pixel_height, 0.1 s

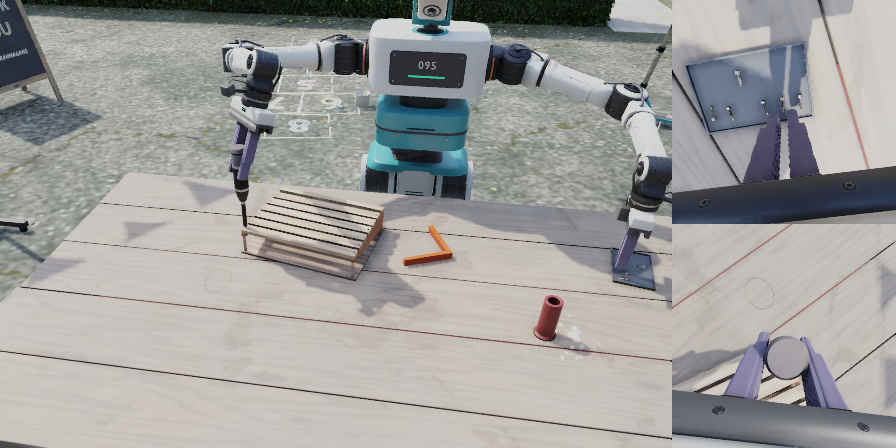R -235 634 1165, -28 94 -21, -59 0 80, 36. L 712 836 1071, -1 100 0, -39 0 -92, 9. Base. Camera 875, 0 56 83, 100 0 0

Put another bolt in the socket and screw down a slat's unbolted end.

R237172237500500499484 L621265028500503500501 B500500500
